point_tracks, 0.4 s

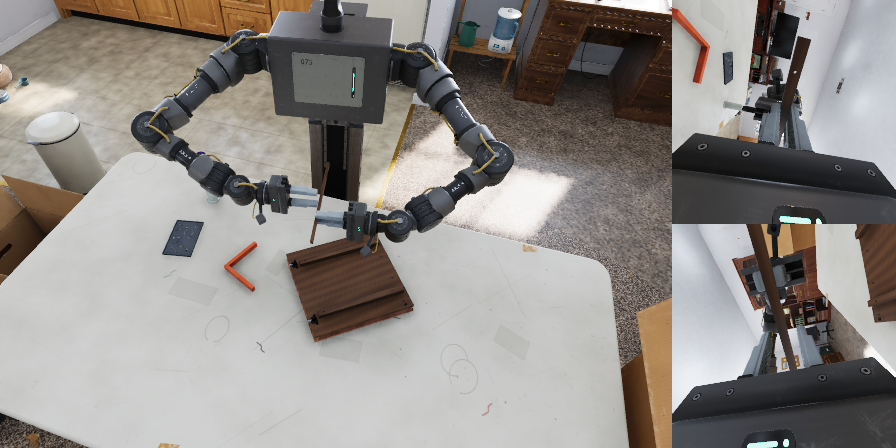R -64 -73 1223, 99 11 -8, -1 64 77, 35. L -41 -17 1175, -99 -11 9, 0 -65 -76, 12. Base. Camera 1166, 1 -65 -76
0: (270.3, 192.7, 1.232)
1: (311.9, 190.1, 1.202)
2: (312.5, 203.7, 1.244)
10: (364.1, 221.8, 1.164)
11: (319.6, 212.8, 1.162)
12: (319.8, 220.6, 1.187)
base: (0.000, 0.000, 0.000)

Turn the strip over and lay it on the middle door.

0: (249.7, 189.2, 1.235)
1: (291.9, 190.5, 1.216)
2: (290.8, 203.6, 1.258)
10: (371.7, 224.0, 1.161)
11: (327.1, 221.1, 1.178)
12: (328.4, 225.7, 1.194)
